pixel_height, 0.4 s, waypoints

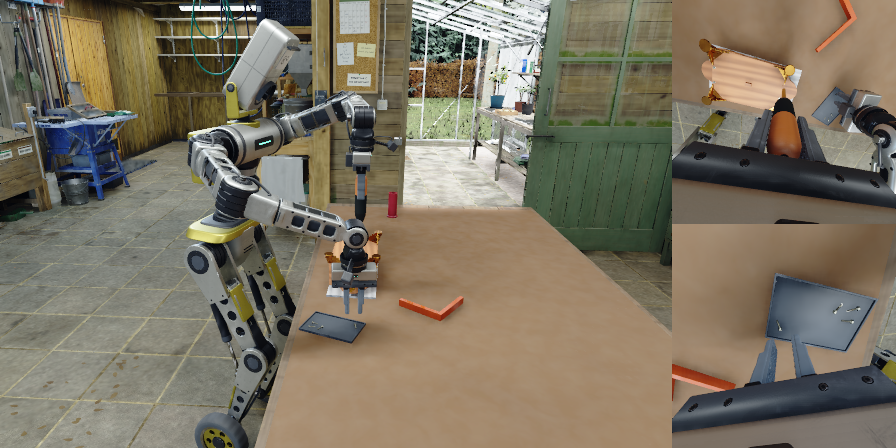R 46 595 1065, 1 100 6, -100 1 -1, 22. L 72 345 1274, -1 100 -2, -8 -2 -100, 34. Base. Camera 646, 0 32 95, 100 0 0

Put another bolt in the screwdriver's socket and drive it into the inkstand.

R355312043494497501499 L361198284502499500490 B500500500
